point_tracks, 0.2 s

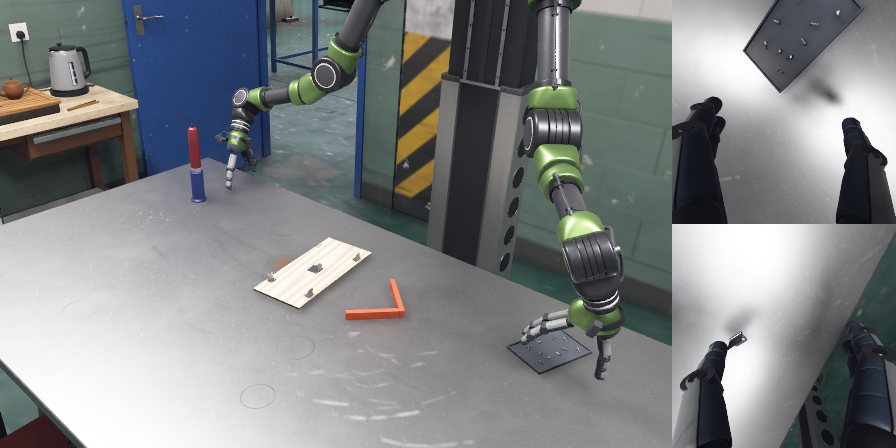R -310 -158 2048, -2 88 47, 37 -43 82, 126, tips 0 -74 146, 12 74 147, -12 74 147. L 428 244 1188, -25 70 67, 88 46 -15, 126, tips 0 76 146, 12 -74 147, -12 -74 146. Base. Camera 836, 2 -89 -46
0: (237.3, 139.4, 1.992)
1: (227.9, 182.9, 1.988)
2: (250.1, 166.3, 2.108)
3: (0.000, -0.074, 0.146)
4: (0.012, 0.074, 0.147)
5: (-0.012, 0.074, 0.147)
10: (596.1, 313.7, 1.108)
11: (599.1, 371.5, 1.177)
12: (526.8, 333.7, 1.199)
13: (0.000, 0.076, 0.146)
14: (0.012, -0.074, 0.147)
15: (-0.012, -0.074, 0.146)
base: (0.000, 0.000, 0.000)

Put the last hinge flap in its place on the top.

0: (236.7, 136.9, 1.982)
1: (227.3, 180.6, 1.978)
2: (249.6, 164.0, 2.099)
10: (596.2, 313.8, 1.108)
11: (599.1, 371.6, 1.177)
12: (526.8, 333.8, 1.199)
15: (-0.012, -0.073, 0.147)
